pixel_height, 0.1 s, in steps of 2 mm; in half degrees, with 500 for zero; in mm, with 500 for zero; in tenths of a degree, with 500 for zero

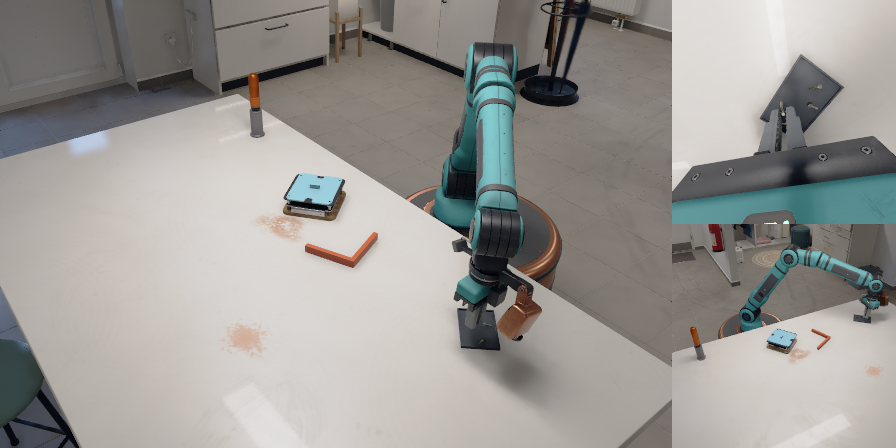R 279 887 951, -5 100 5, 75 0 66, 8. Base. Camera 1691, 0 57 82, 100 0 0

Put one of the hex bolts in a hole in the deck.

R458297414493501493492 B500500500
